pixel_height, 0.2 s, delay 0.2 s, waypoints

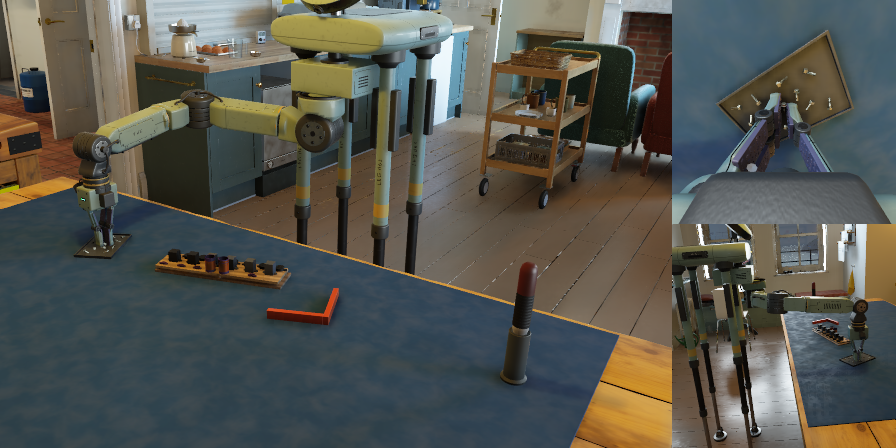R -591 687 1581, 0 100 0, -58 0 -82, 7. Base. Camera 707, 1 37 93, 100 -2 0

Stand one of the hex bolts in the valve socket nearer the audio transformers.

R100223060500500500499 B500500500
